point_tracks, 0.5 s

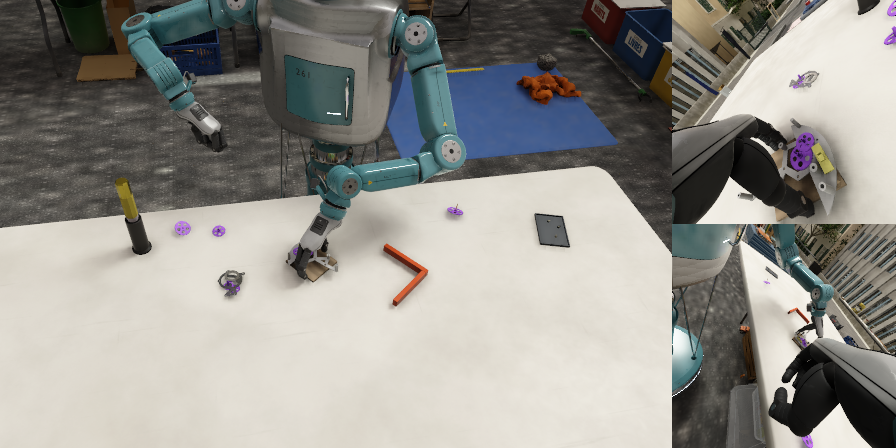R -332 -198 1524, -3 69 72, 84 41 -36, 3, tips 18 34 106, 18 60 108, 7 43 74. L -58 90 1431, -4 68 73, 55 -59 59, 82, tips 14 2 125, 21 -93 125, 4 -96 126. Base. Camera 1876, 4 -69 -72
0: (204.4, 111.4, 1.437)
1: (207.2, 147.3, 1.528)
2: (213.7, 150.4, 1.520)
3: (0.018, 0.034, 0.106)
4: (0.018, 0.060, 0.108)
5: (0.007, 0.043, 0.074)
10: (312.1, 226.4, 1.343)
11: (323.3, 246.5, 1.461)
12: (299.8, 272.2, 1.401)
13: (0.014, 0.002, 0.125)
14: (0.021, -0.093, 0.125)
15: (0.004, -0.096, 0.126)
base: (0.000, 0.000, 0.000)

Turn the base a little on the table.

0: (204.4, 111.5, 1.437)
1: (207.2, 147.4, 1.528)
2: (213.7, 150.5, 1.520)
4: (0.018, 0.061, 0.108)
5: (0.007, 0.044, 0.074)
10: (312.4, 226.8, 1.345)
11: (316.9, 247.6, 1.460)
12: (306.9, 271.8, 1.404)
13: (0.016, -0.005, 0.125)
14: (0.021, -0.089, 0.126)
15: (0.004, -0.095, 0.126)
